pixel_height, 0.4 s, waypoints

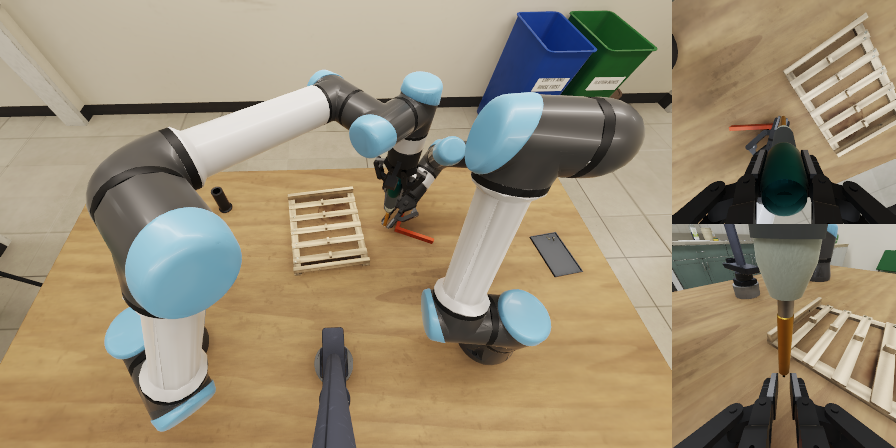R 174 781 508, -59 48 -65, -74 0 68, 14. L 158 598 495, -1 100 -2, -90 0 43, 37. Camera 850, 0 85 53, 100 0 0

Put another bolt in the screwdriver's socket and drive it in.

R390217072500500500497 L395184262500500500491
